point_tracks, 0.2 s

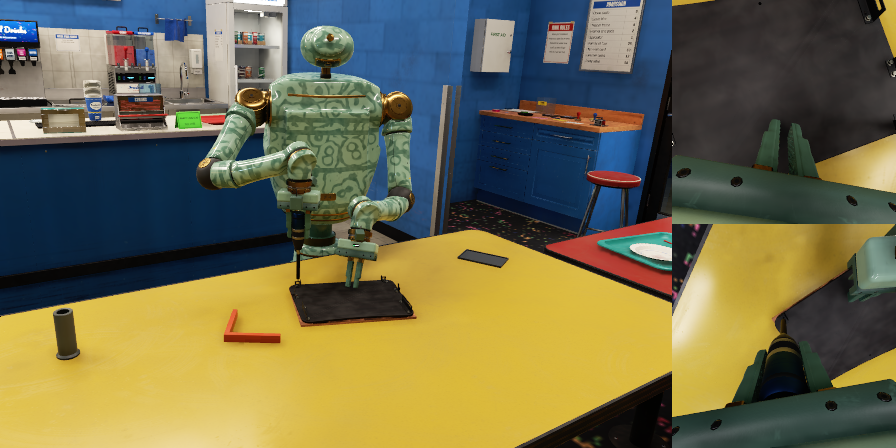R -104 26 1529, -3 96 27, 99 7 -12, 36. L 46 169 1568, -16 98 -12, -95 -12 28, 12. Base. Camera 661, 3 -95 -30
0: (298.2, 190.2, 1.496)
1: (287.6, 231.8, 1.533)
2: (307.5, 233.2, 1.526)
10: (357.8, 240.8, 1.582)
11: (345.9, 281.5, 1.573)
12: (356.5, 283.2, 1.564)
base: (0.000, 0.000, 0.000)

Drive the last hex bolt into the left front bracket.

0: (298.3, 191.8, 1.497)
1: (294.1, 233.8, 1.531)
2: (301.2, 234.3, 1.529)
10: (357.8, 241.9, 1.583)
11: (345.9, 282.6, 1.574)
12: (356.5, 284.3, 1.566)
